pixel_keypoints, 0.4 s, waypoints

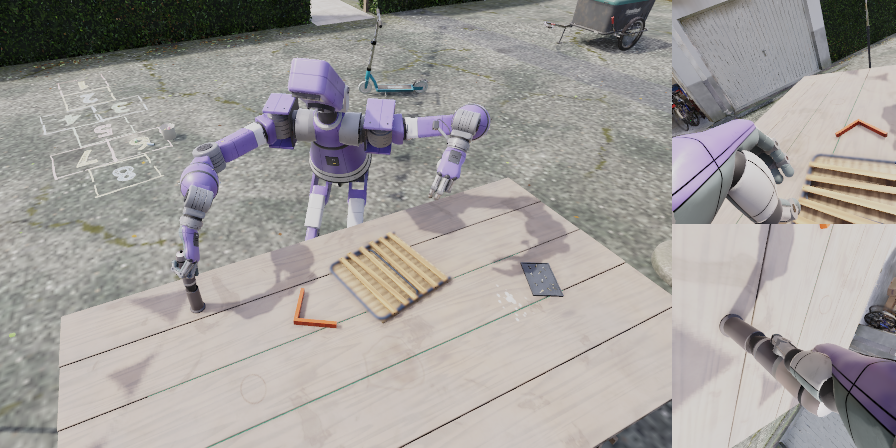R -488 131 1223, -79 61 0, 61 78 -15, 0, tips 68 96 77, 22 71 99, 5 55 87, -12 53 82. L 299 -98 1277, -23 76 60, 25 -55 79, 24, tips 15 -27 124, 24 -66 125, 7 -67 125, -10 -40 66. Base. Camera 1063, -1 -76 -64

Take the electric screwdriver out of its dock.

R364530495330564498334573497t497499504i500493497m500497494r500497493 L612400500597446497596455503t500500500r500500500 B500500500
